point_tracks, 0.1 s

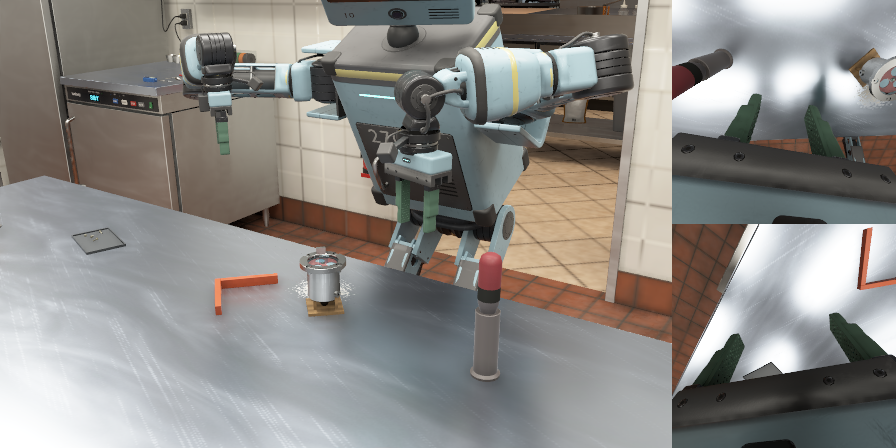R -256 -182 1598, 3 94 34, 21 33 -92, 102. L 134 -7 1175, 2 94 34, -60 -27 76, 52. Base. Camera 630, -3 -94 -34
0: (217.4, 89.3, 1.557)
1: (220.5, 136.8, 1.654)
2: (223.9, 148.7, 1.542)
10: (416.8, 148.6, 1.134)
11: (400.8, 213.4, 1.202)
12: (430.5, 224.7, 1.147)
base: (0.000, 0.000, 0.000)

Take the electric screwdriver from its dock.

0: (217.5, 89.5, 1.557)
1: (220.6, 136.9, 1.654)
2: (224.0, 148.8, 1.542)
10: (440.2, 151.0, 1.098)
11: (420.3, 217.9, 1.166)
12: (457.4, 229.3, 1.112)
